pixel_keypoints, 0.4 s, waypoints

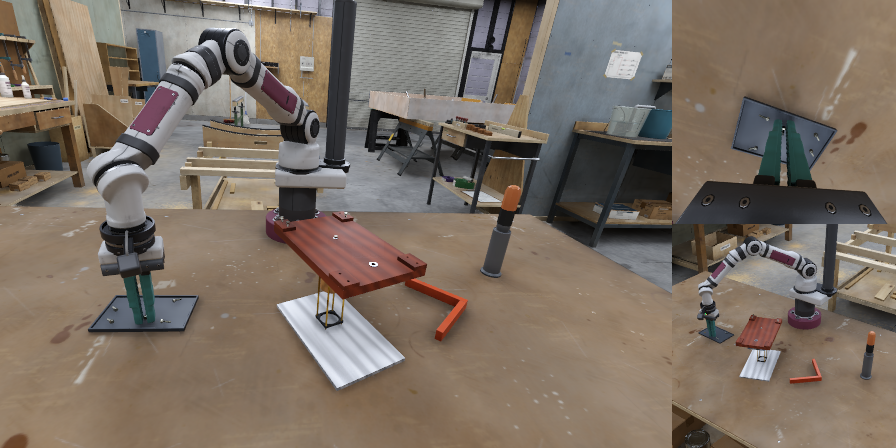R -319 152 587, -11 88 45, -93 8 -37, 6. Camera 407, 7 -92 -38

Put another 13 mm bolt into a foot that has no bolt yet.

R330468430352588363336593359
